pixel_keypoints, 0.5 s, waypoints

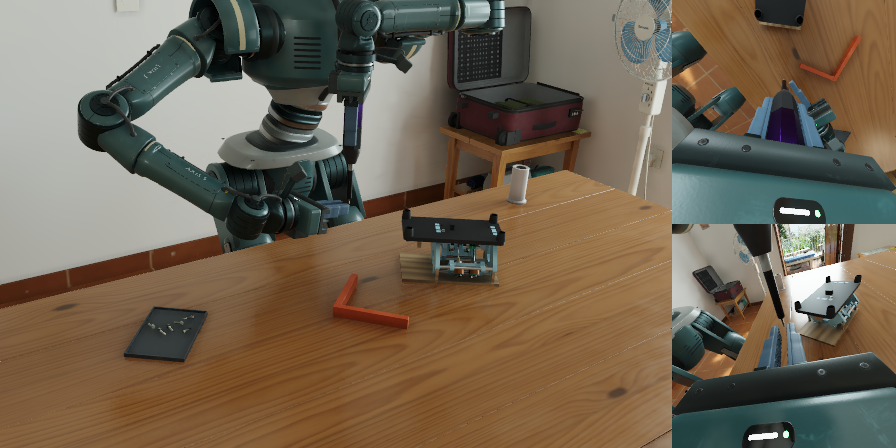R 5 -30 1428, 74 -9 67, 65 34 -68, 10. L 29 -160 1388, -4 91 40, -15 39 -91, 32. Base. Camera 688, 4 -91 -40

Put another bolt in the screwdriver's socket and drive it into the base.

R400480451438516461448529457 L596275512588374523593371501 B500500500
